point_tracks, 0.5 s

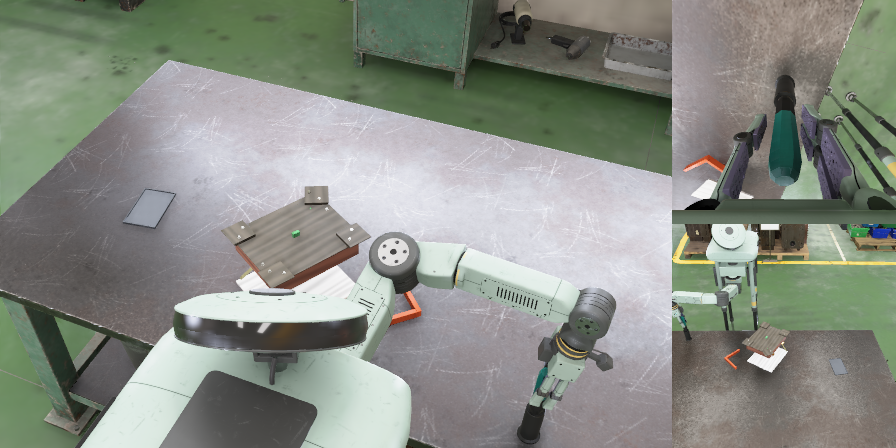R 408 323 1512, -15 69 71, -20 68 -70, 44. Base. Camera 1448, -1 -73 -69
0: (565.0, 353.0, 1.427)
1: (542.9, 374.1, 1.535)
2: (542.4, 401.3, 1.490)
base: (0.000, 0.000, 0.000)

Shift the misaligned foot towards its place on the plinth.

0: (572.6, 328.6, 1.378)
1: (549.0, 352.1, 1.486)
2: (548.7, 379.5, 1.441)
